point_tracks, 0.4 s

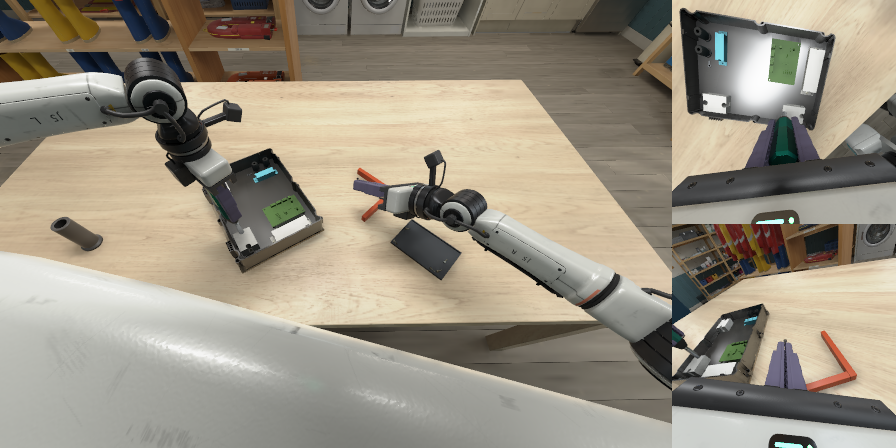R 60 -97 632, -64 -28 72, 77 -17 61, 2. L -230 -30 542, 1 54 84, 75 55 -36, 29. Base. Camera 570, 0 -54 -84
0: (398.0, 193.9, 0.546)
1: (355.8, 184.7, 0.625)
2: (362.0, 184.1, 0.639)
10: (203.3, 168.7, 0.442)
11: (235.0, 215.3, 0.533)
12: (221.4, 203.2, 0.551)
base: (0.000, 0.000, 0.000)

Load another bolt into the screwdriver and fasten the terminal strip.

0: (390.5, 193.6, 0.556)
1: (348.8, 179.6, 0.626)
2: (354.4, 177.0, 0.637)
10: (204.1, 170.3, 0.445)
11: (231.6, 212.7, 0.542)
12: (226.0, 207.8, 0.549)
